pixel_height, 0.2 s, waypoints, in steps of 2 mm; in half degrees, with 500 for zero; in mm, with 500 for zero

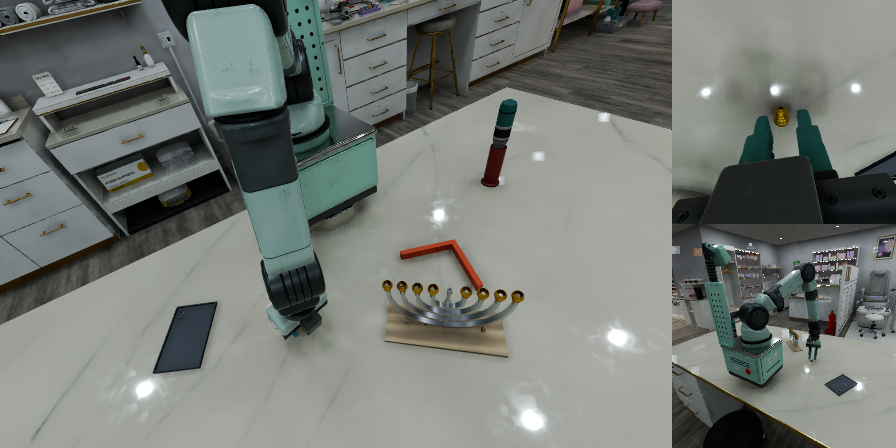R -152 537 299, -20 95 22, -74 0 -67, 26. Camera 1330, -10 68 72, 99 15 0

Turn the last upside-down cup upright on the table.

R298321399476500479500
